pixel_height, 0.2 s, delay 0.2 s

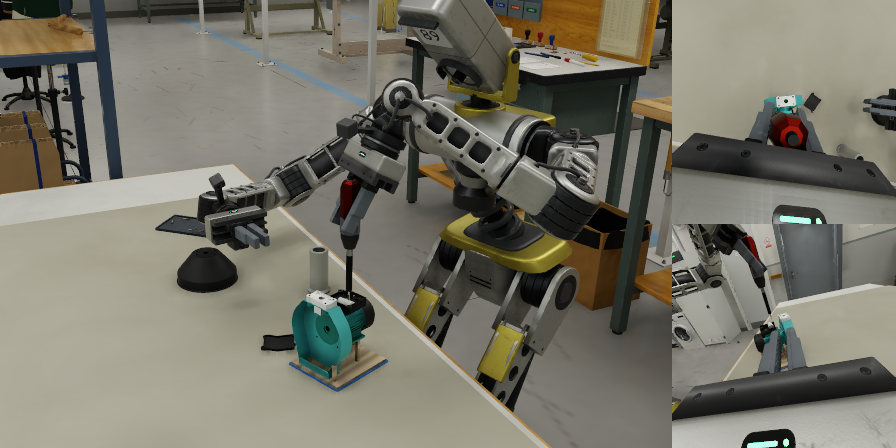R -136 551 1264, 53 -3 -84, -85 0 -53, 9. L 16 446 1101, -43 87 -22, -45 0 89, 30. Base. Camera 724, 0 38 93, 100 -1 0

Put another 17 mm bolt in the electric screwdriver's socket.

R258239173500500500501 L343224271500500500490 B500500500
